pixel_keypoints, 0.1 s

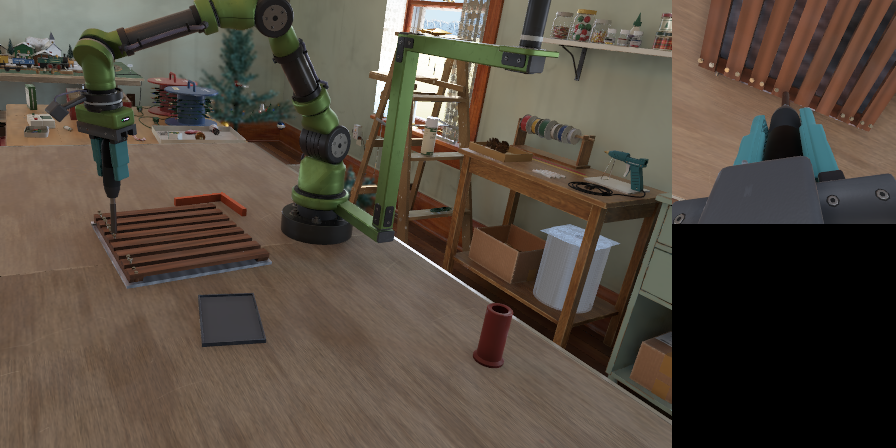R -422 -101 1021, -6 89 46, 91 24 -35, 31. Camera 476, 11 -93 -36

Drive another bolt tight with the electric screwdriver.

R269329501274420496282423506
